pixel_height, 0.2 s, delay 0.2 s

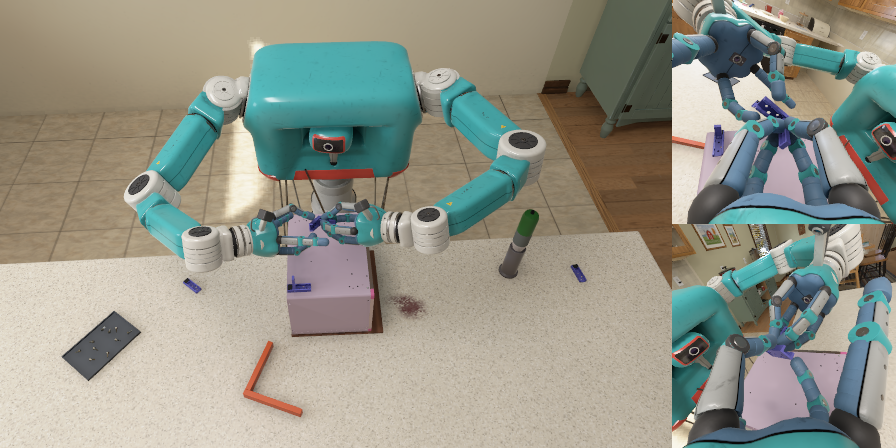R -58 788 668, 90 18 39, 5 86 -50, 26, tips 0 -20 123, 93 0 111, 0 20 123, -92 0 112. L -24 796 687, -90 27 33, -8 -87 49, 4, tips 0 9 123, 6 0 122, 0 -9 124, -6 0 124. Base. Camera 1088, -1 76 65, 100 1 0

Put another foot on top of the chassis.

R291230307500500500501t500500500i503500497m500500500r496500497 L326221292500500500496t500484490i480500486m500524484r524500483
